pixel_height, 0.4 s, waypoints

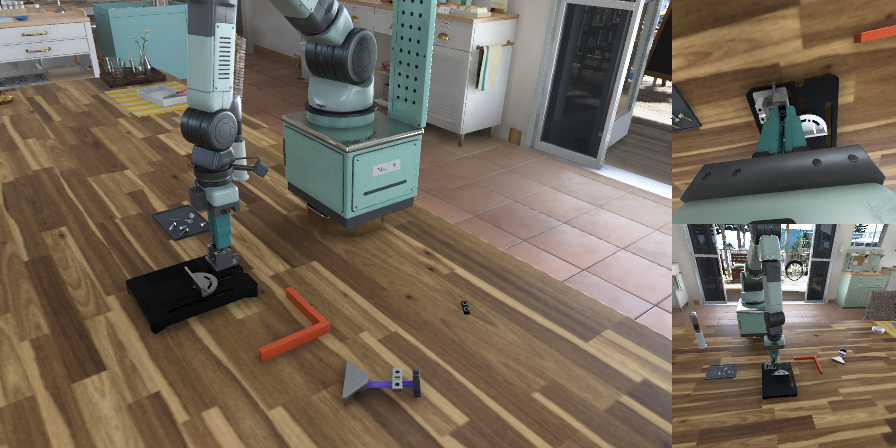R -217 525 909, 0 100 0, 57 0 -82, 10. Camera 613, 0 47 88, 100 -1 0

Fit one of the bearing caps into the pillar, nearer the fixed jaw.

R221241081500500500490
